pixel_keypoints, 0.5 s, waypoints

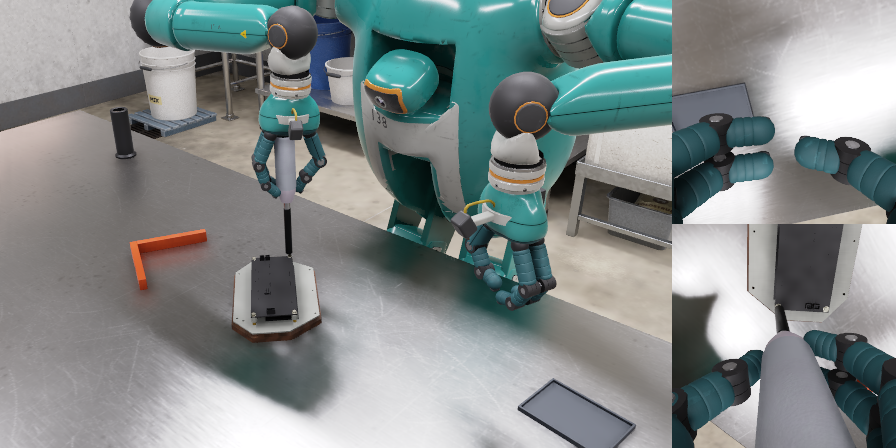R -75 -61 1077, -6 88 46, -97 6 -23, 18, tips 0 -18 143, 12 20 146, -12 16 145. L 199 85 830, 1 88 47, -47 -41 78, 11, tips 0 15 129, 12 -13 131, -12 -13 131. Base. Camera 608, -1 -88 -47

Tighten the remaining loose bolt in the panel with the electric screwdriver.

R454334500459444498445445501t500526486i500473488m500482492 L674471500t500500500i500500500m500500499
